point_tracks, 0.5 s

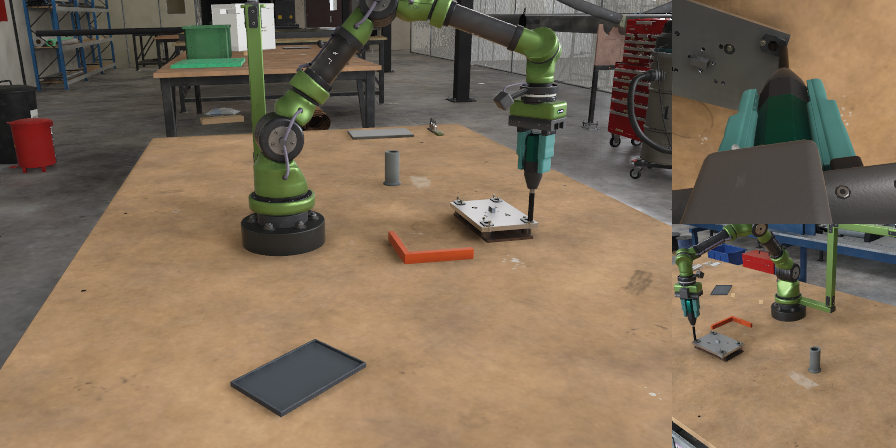R 384 -116 1228, 3 95 32, 63 23 -74, 34. Camera 1199, -2 -95 -32
0: (537.2, 101.0, 1.189)
1: (521.1, 161.1, 1.248)
2: (545.2, 165.6, 1.207)

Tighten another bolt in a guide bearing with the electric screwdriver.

0: (539.0, 92.7, 1.185)
1: (529.9, 154.7, 1.231)
2: (538.8, 156.3, 1.216)
